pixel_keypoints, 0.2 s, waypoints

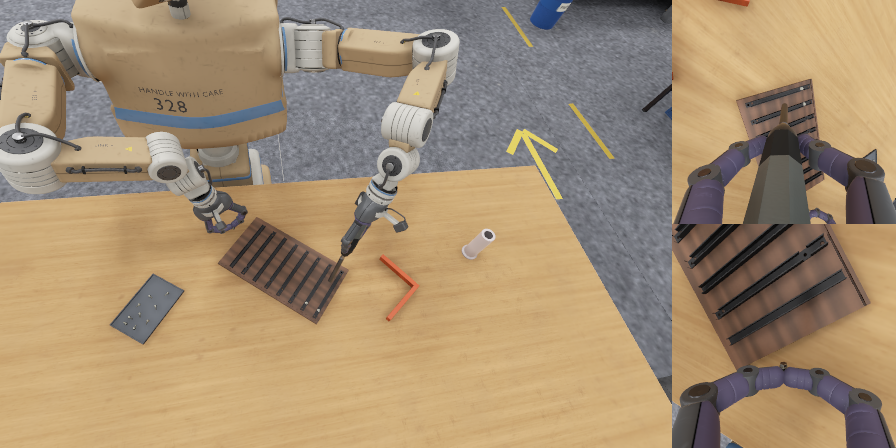R -279 8 918, 17 46 87, -87 49 -9, 0, tips 0 -7 130, 0 6 130. L 32 48 791, -38 72 59, -52 36 -77, 23, tips 0 19 145, 0 -21 146. Base. Camera 1637, 12 -49 -86

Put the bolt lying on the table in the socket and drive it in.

R372470499400501496394504500t500503499i500494496 L535472499510533507516526492t500477489i500535483 B500500500
